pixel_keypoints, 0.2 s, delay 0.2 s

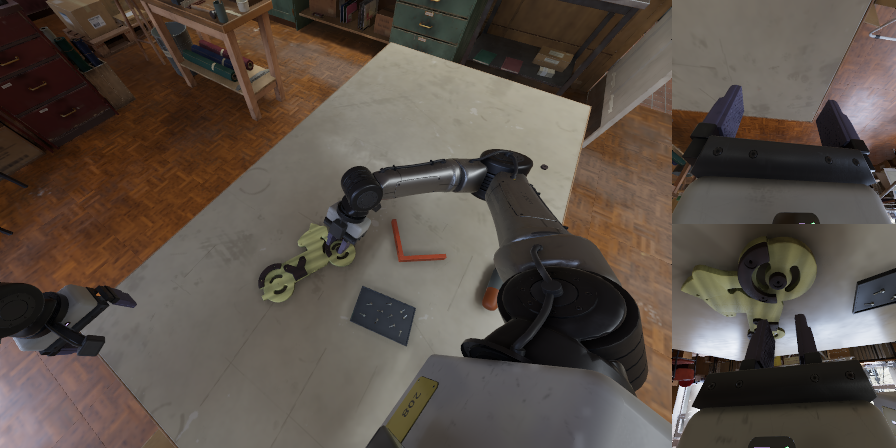R 6 49 591, -27 71 65, 77 57 -30, 28. L -475 197 460, 0 47 88, -60 71 -38, 91. Base. Head -45 62. Camera 627, 0 -47 -88

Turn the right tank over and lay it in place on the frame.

R518455406 L154625359208680388271602398 E501500
